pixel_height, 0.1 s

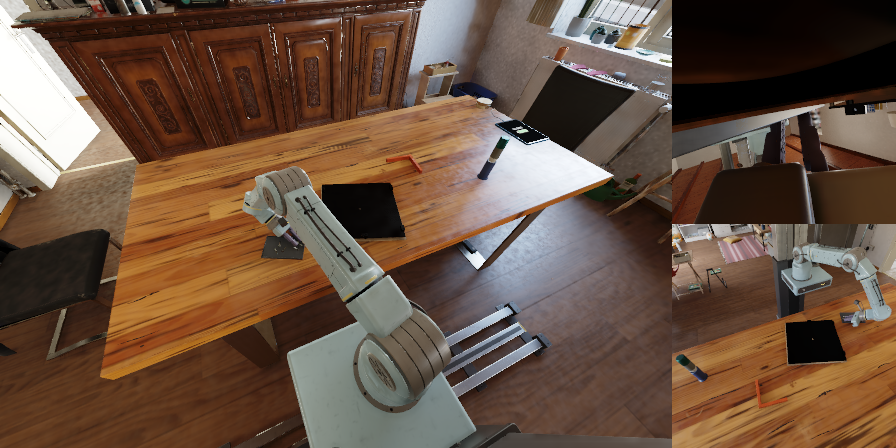R -148 723 518, 68 59 -44, 54 0 84, 14. Base. Camera 740, 0 77 64, 100 0 0

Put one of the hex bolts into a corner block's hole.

R294241017500500500488
